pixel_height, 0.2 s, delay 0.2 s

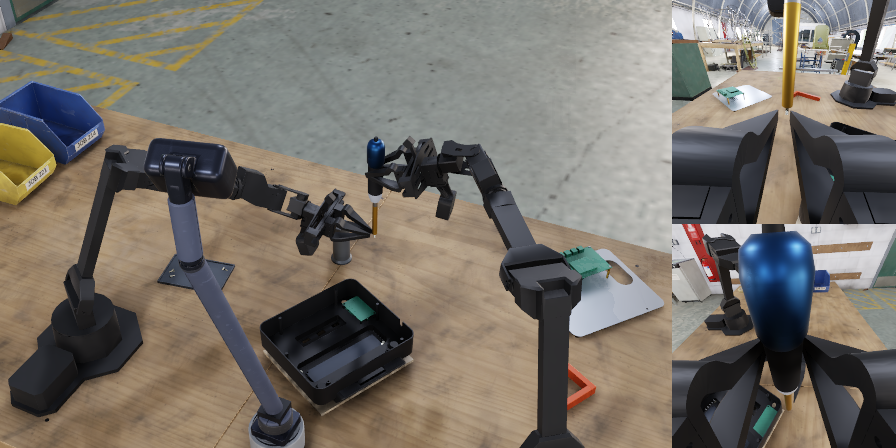R 57 937 1315, -89 34 32, 34 1 94, 29. L 41 1094 1323, 91 16 -39, -40 2 -92, 11. Camera 1282, -1 63 78, 100 2 0

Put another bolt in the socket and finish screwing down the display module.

R364182342502496500495 L347244176531528501499
